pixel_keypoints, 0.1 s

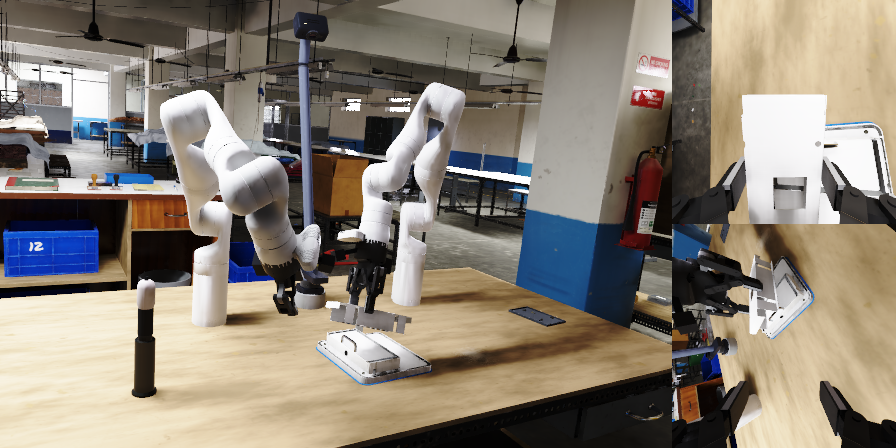R -83 135 1077, 14 63 77, -9 78 -62, 73. L 58 186 1244, -19 96 -19, -43 9 90, 71. Camera 551, 8 -98 -18

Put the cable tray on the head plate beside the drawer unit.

R422528501437563499430621486 L537544503518618501541623515
